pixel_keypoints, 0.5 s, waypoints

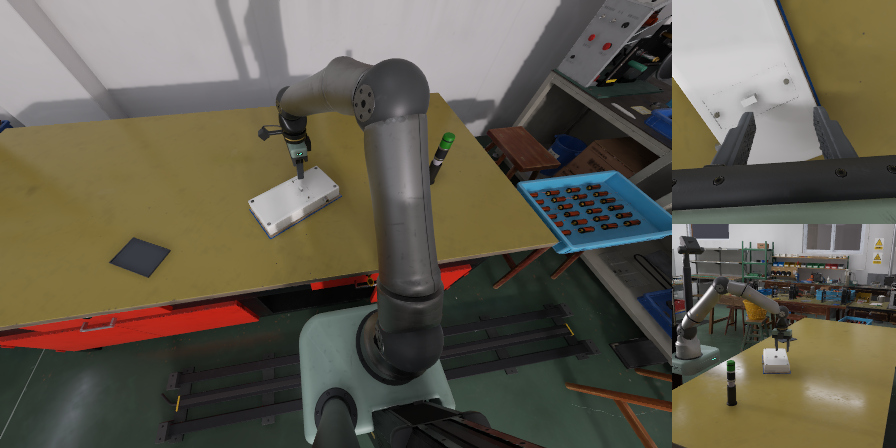R -129 -187 764, -6 56 83, -32 -80 51, 56. Base. Camera 644, 0 -55 -83

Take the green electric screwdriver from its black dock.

R515337440509401445514380451
